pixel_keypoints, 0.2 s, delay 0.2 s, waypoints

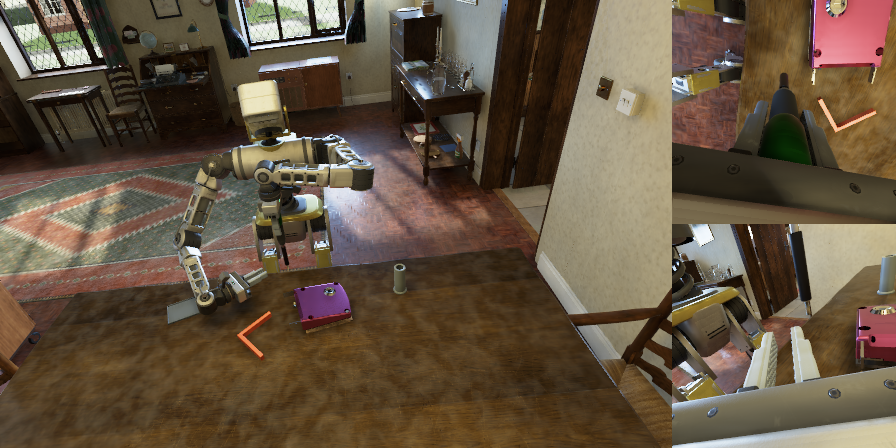R -263 176 1336, 78 -40 48, 62 39 -68, 17. L -192 14 1256, 11 82 56, 1 56 -83, 34. Base. Camera 987, -11 -82 -57

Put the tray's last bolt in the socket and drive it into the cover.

R392598496421570494425576499 L463468490469520495469508488 B500500500
